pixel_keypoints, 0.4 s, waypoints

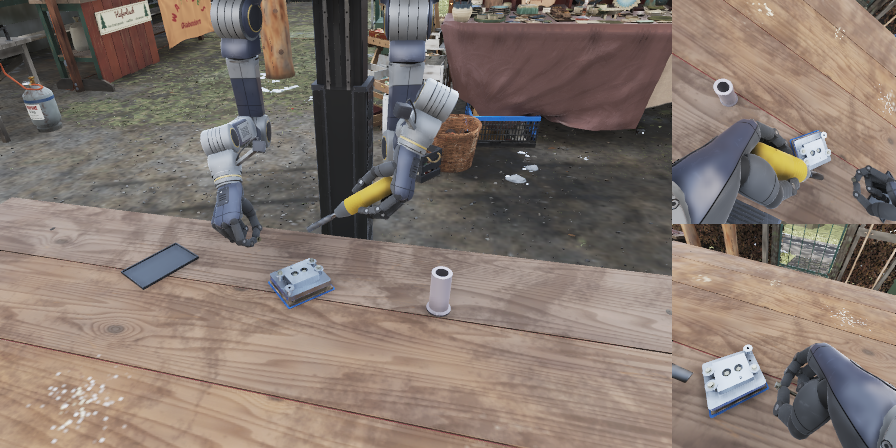R -173 41 1025, 48 78 40, -27 57 -78, 0, tips 19 40 105, 20 54 107, 7 45 63, -10 43 56, -22 42 51. L 54 -48 950, -79 40 46, -32 -92 24, 28, tips 16 -24 124, 23 -67 125, 6 -67 125, -11 -43 56, -22 -42 51. Base. Camera 662, -4 -84 -54

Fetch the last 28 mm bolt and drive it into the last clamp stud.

R413477464449531477448540475t501505497i500495498m500500500r500500500l500500500 L602435559544460515550481531t503469489i498514496m500513495r500500500l501501501 B500500500
